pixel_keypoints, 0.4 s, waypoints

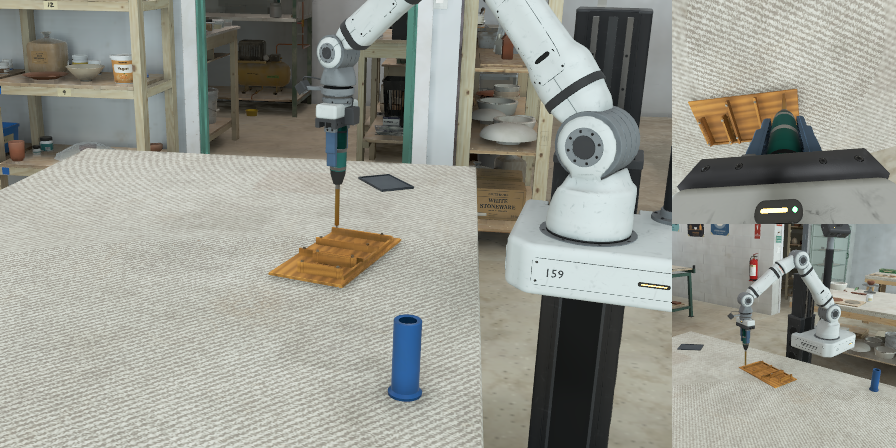R 1 -139 1793, -2 96 29, 44 -25 86, 35. Base. Camera 1335, 1 -95 -30

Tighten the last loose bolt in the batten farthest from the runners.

R501321500498407509502404492 B500500500
